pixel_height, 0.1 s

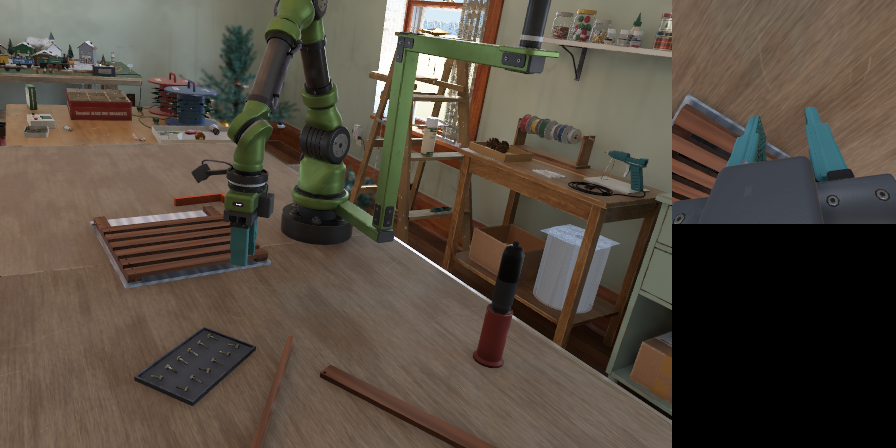R -123 407 879, -1 100 0, -13 0 -99, 40. Camera 476, 4 36 93, 99 -11 0

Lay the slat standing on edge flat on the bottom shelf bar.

R240264070500545500500
